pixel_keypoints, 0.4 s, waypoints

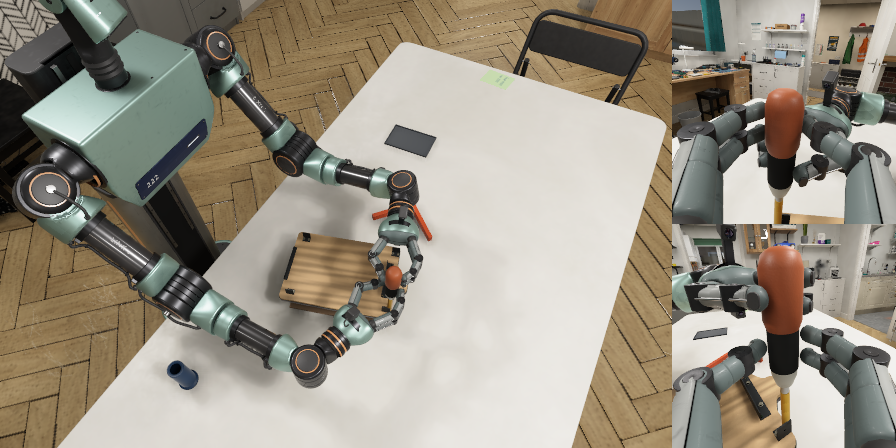R 117 143 958, 72 -59 36, 69 57 -44, 30, tips 0 -25 145, 12 23 147, -12 23 147. L 120 109 925, -17 82 -55, -98 -12 13, 27, tips 0 22 145, 12 -22 146, -12 -22 146. Base. Camera 1088, -5 -56 -83

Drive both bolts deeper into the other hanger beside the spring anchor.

R513653498542582502564611495t500494500i500507499m500508499 L562505497549574496564576498t500468484i500527488m500526489 B500500500
